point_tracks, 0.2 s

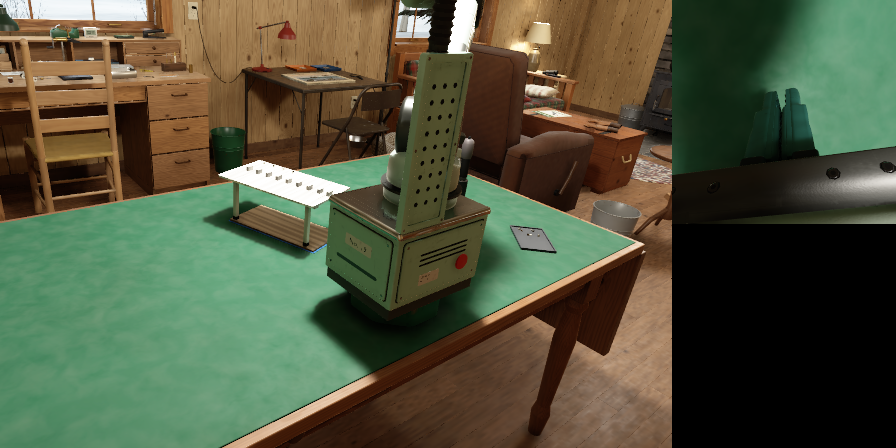R 282 -91 1432, -10 99 -6, -88 -12 -45, 6. Camera 1392, 8 -90 -42
0: (442.2, 146.3, 1.439)
1: (442.1, 190.3, 1.437)
2: (434.5, 188.9, 1.426)

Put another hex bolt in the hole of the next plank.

0: (424.4, 142.5, 1.454)
1: (421.9, 184.4, 1.431)
2: (415.4, 182.6, 1.425)
